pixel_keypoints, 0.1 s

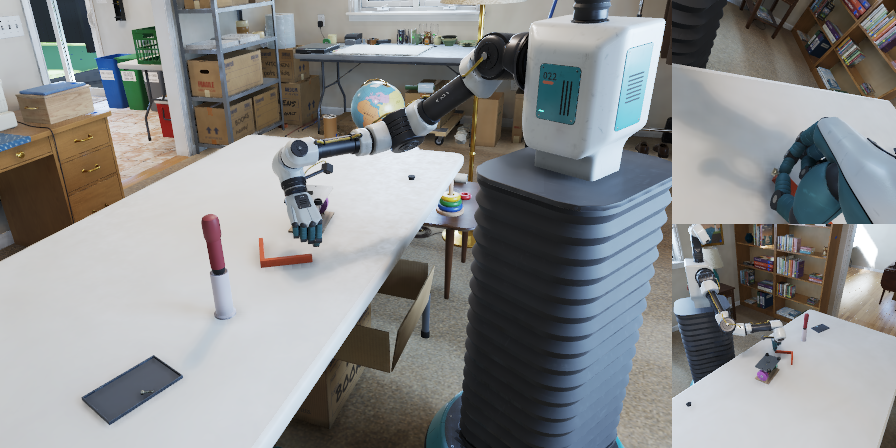R -60 56 1395, 4 91 42, 40 37 -84, 0, tips 18 38 106, 19 52 108, 6 45 63, -11 43 56, -22 42 51. Base. Camera 682, -4 -90 -43

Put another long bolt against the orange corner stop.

R476476506t500505498i500495497m500500501r500500500l501499500 B500500500
